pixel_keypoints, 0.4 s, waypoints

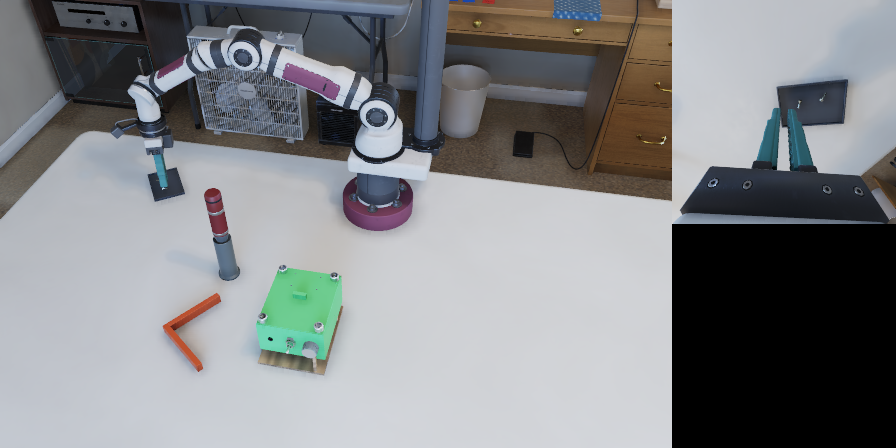R -432 -110 1580, 1 79 62, -16 -61 78, 10. Camera 1787, -3 -73 -68

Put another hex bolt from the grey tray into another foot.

R312379515323442519323430518
